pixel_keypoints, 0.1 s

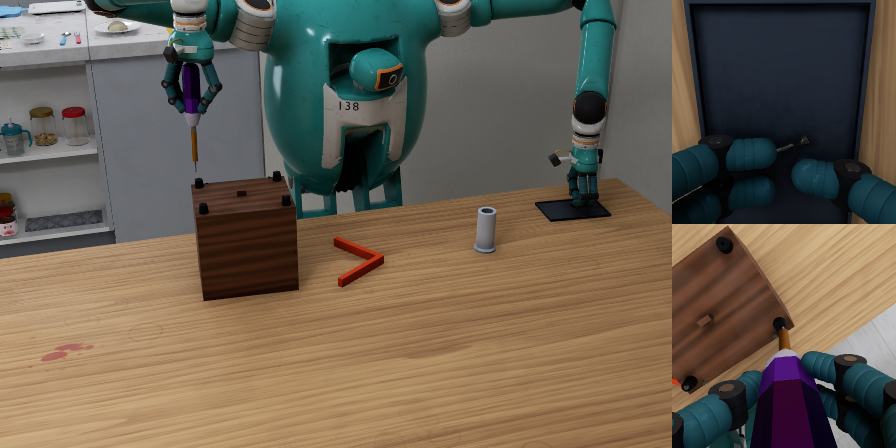R -272 -228 1654, -4 89 46, -95 -18 27, 21, tips 0 -19 145, 12 18 146, -12 20 146. L 568 -48 2033, 2 89 45, -12 -45 89, 8, tips 0 13 130, 12 -12 131, -12 -12 131. Base. Camera 1650, -1 -89 -45

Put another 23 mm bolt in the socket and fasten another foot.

R356228500364321501352318499t500525489i500478490m500477491 L745398500737464502742474499t500500500i500500500m500500500
